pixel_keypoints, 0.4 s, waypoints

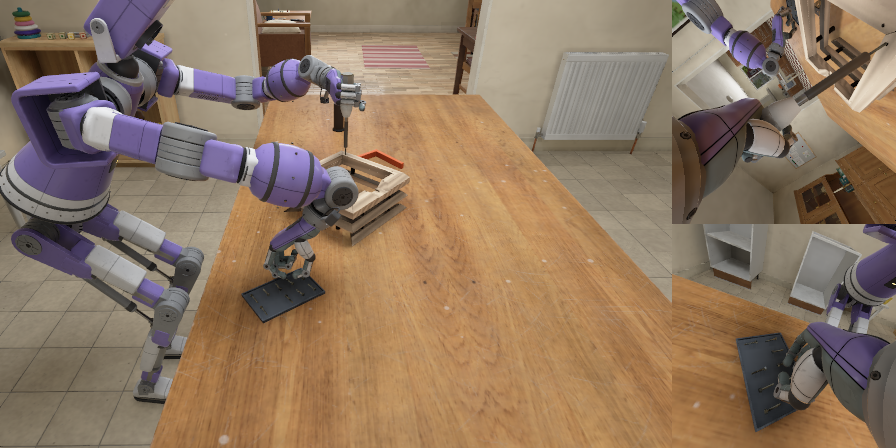R -96 117 923, 2 95 32, -99 -1 11, 3, tips 17 34 106, 18 61 108, 6 43 74, -10 40 66. L 89 -325 1141, 95 22 -21, 30 -56 77, 0, tips 36 -65 102, 20 -37 69, 6 -36 68, -9 -32 64. Base. Camera 638, 1 -83 -56

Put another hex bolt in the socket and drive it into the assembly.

R450501501458582501450581501t500501500i500500499m500500499r500500499 L490303502534312501532316501t498495497i502493488m499490489r499489488
